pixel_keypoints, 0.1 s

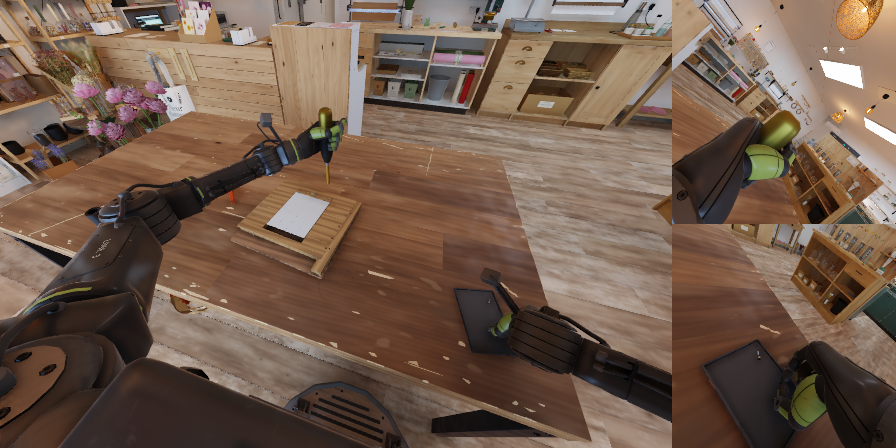R 368 231 510, -6 56 83, 94 -25 24, 0, tips 17 38 106, 19 54 108, 6 45 63, -10 42 56, -22 41 51. L 34 -236 589, 97 11 -21, -21 82 -54, 0, tips 37 -65 102, 20 -35 72, 6 -34 72, -9 -29 68, -21 -28 67. Base. Head 17 47. Camera 541, 0 -68 -73

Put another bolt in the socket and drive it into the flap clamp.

R696618526650641520659635522t501504498i500496498m500499501r500501499l501500500 L469361498511368495513358502t497495497i502492482m500489483r498485487l499489480 B500500500 E500500
